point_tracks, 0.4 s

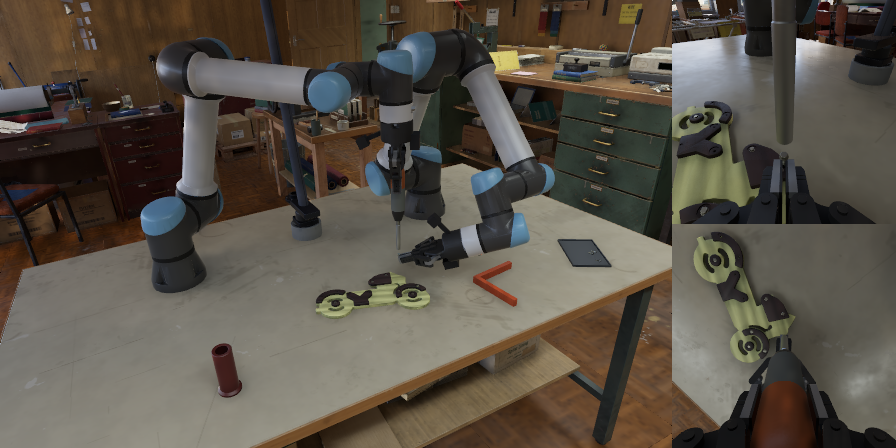R 150 -104 1111, 8 90 43, 21 -44 87, 35. L 189 87 1196, -88 26 39, 26 -43 86, 2. Camera 1445, -7 -90 -44
0: (395.8, 131.4, 1.059)
1: (395.6, 184.2, 1.087)
2: (397.7, 176.2, 1.135)
10: (452.3, 244.8, 1.149)
11: (407.8, 254.0, 1.206)
12: (406.8, 258.2, 1.186)

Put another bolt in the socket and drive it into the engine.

0: (396.2, 135.6, 1.063)
1: (395.9, 185.5, 1.105)
2: (398.1, 182.4, 1.123)
10: (452.3, 244.8, 1.149)
11: (407.8, 254.1, 1.205)
12: (406.8, 258.1, 1.187)
